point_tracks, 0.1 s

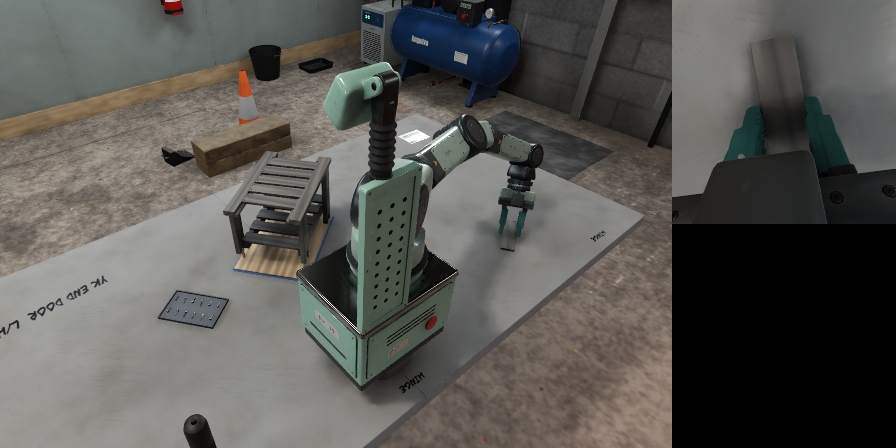R 513 20 1369, -15 98 16, -94 -19 27, 37. Camera 1644, -2 -79 -61
0: (517.1, 189.8, 1.349)
1: (518.8, 231.7, 1.361)
2: (498.5, 228.1, 1.377)

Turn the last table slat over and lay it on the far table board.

0: (517.2, 189.4, 1.347)
1: (517.1, 231.1, 1.362)
2: (500.4, 228.1, 1.375)
